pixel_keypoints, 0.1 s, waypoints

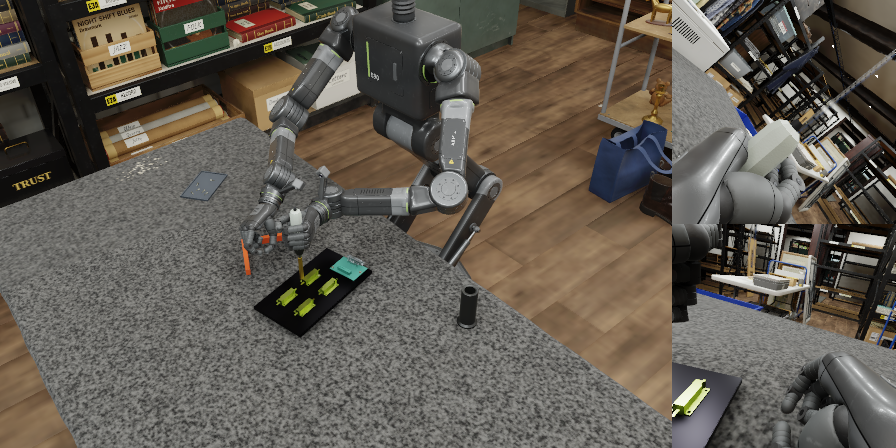R -189 83 1685, 16 99 6, -72 15 -67, 2, tips 18 34 107, 19 59 108, 6 43 74, -10 40 66, -22 39 59. L -155 20 1541, -93 21 -30, -36 -46 81, 0, tips 35 -65 102, 20 -40 65, 5 -38 65, -10 -35 61, -22 -33 58. Base. Camera 1155, -5 -79 -61

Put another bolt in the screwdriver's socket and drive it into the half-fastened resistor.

R420477500431544501423547498t500500500m500500500r500500500l500500500 L481496501433509502436515502t500500500i501493493m499491495r499492494l500493491 B500499500
